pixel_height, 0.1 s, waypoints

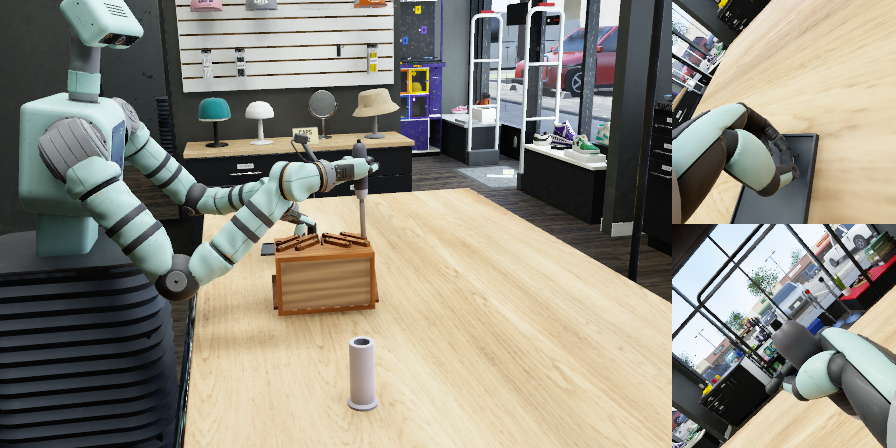R 61 242 1381, 39 -4 92, 92 1 -39, 0, tips 11 48 97, 17 24 96, 5 35 64. L -96 537 1686, 0 100 0, -66 0 -75, 0, tips 14 -34 90, 16 -43 91, 5 -37 59. Base. Camera 543, -1 27 96, 100 3 0

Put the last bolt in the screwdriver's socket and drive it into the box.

R367160297500500500500t507511494i501493495m500500497 L306248006500500500500t500499499i500501500m500500500 B500501500
